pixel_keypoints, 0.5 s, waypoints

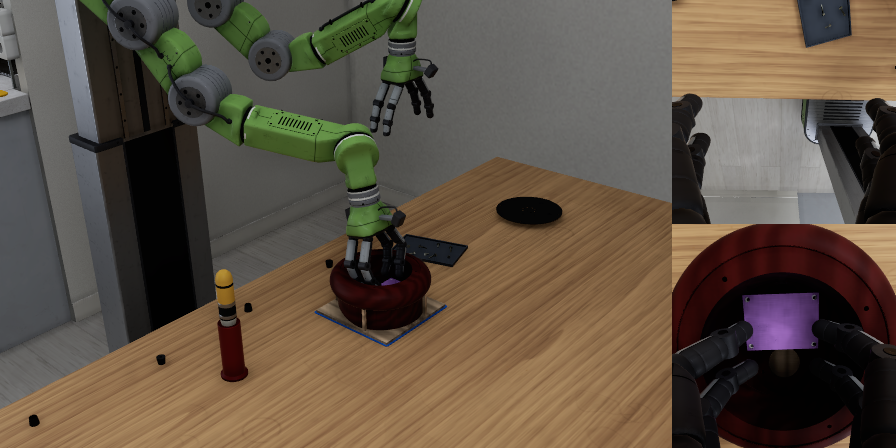R 85 100 1648, 20 94 28, -69 34 -64, 47, tips 19 -32 146, 18 31 146, -18 30 146, -18 -31 146. L 147 -231 1911, 4 90 43, -69 34 -64, 126, tips 18 74 147, 18 -74 147, -18 -74 147, -18 74 147. Base. Camera 883, -4 -90 -43

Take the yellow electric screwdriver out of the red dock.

R531485499553564498533582500t500502500i500500501m500500501r500501501 L565264500543356500586330500 B500500500
